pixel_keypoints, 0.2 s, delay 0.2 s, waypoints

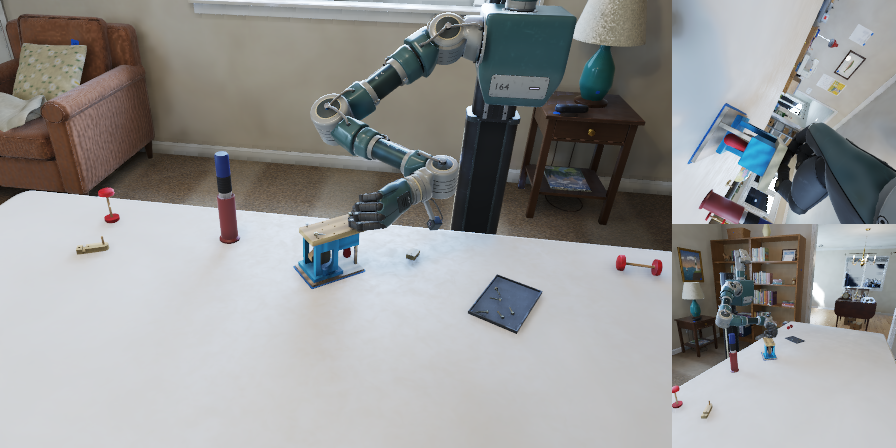R 22 -14 1094, -96 10 25, -16 50 -85, 0, tips 18 40 106, 19 53 108, 6 45 63, -10 43 56, -22 42 51. Base. Camera 662, 1 -86 -51

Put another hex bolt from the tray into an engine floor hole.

R567477499511482501509491497t501505498i501496498m500500500r500500500l500500500 B500500500
